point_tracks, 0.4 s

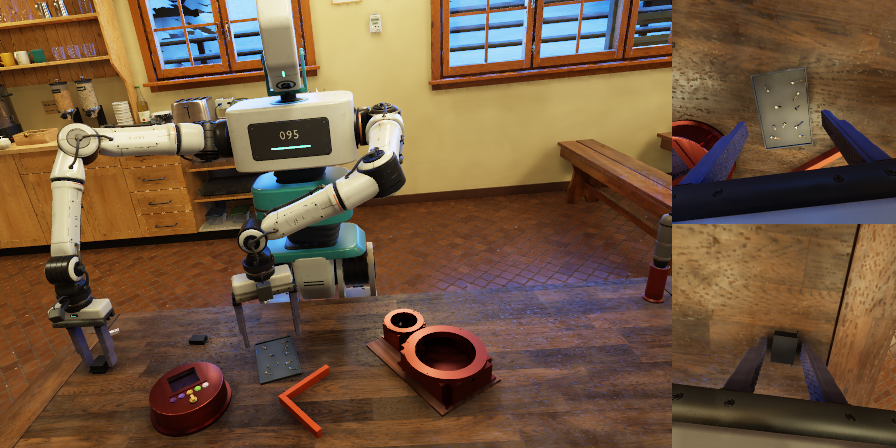R -585 339 1111, 10 91 40, -99 6 9, 50. L -150 262 1057, 10 91 39, 96 -19 21, 109. Base. Camera 718, -10 -91 -40
0: (83.6, 319.7, 1.062)
1: (112.6, 359.0, 1.107)
2: (85.9, 360.0, 1.114)
10: (263.2, 290.5, 1.009)
11: (298.1, 327.3, 1.070)
12: (244.1, 340.7, 1.043)
base: (0.000, 0.000, 0.000)

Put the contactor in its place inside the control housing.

0: (83.6, 319.7, 1.062)
1: (103.0, 359.4, 1.110)
2: (95.4, 359.6, 1.112)
